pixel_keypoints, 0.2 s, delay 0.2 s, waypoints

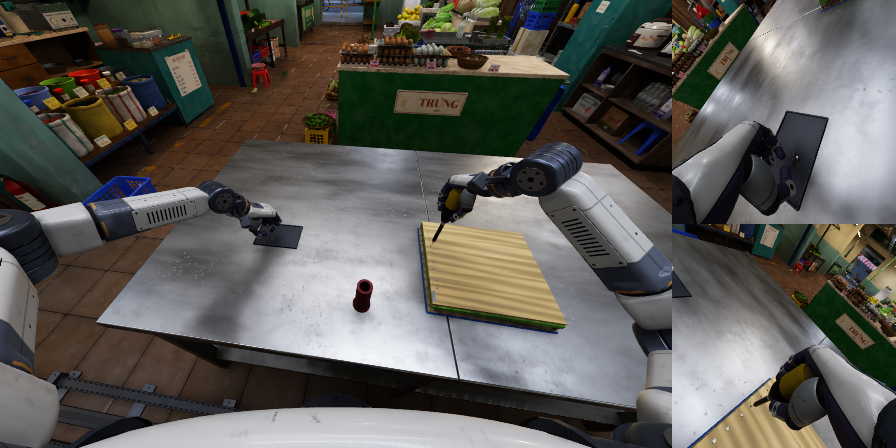R 291 -33 579, -7 67 74, -26 -73 64, 27, tips 16 24 124, 23 65 125, 6 67 125, -10 43 56, -22 42 51. L -224 32 740, -6 71 70, -71 46 -53, 3, tips 18 -34 106, 18 -60 108, 6 -44 74, -10 -40 66, -21 -39 60. Base. Head 0 48. Camera 598, 0 -67 -74

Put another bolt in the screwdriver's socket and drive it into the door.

R634425501614489510607476493t503529490i498488496m500487495r500500500l501499501 L426471499428516495436509502t499499501i500500500m500501499r500500500l500500500 B500500500 E497502
